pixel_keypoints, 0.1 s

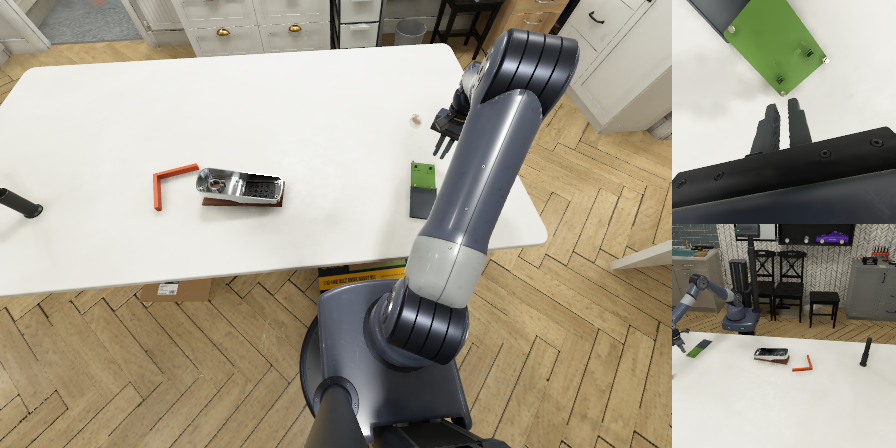R 319 -218 819, -9 55 83, -83 -51 25, 12. Base. Camera 676, 0 -47 -88

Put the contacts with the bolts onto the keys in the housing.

R619342499607396499597389500 B500500500
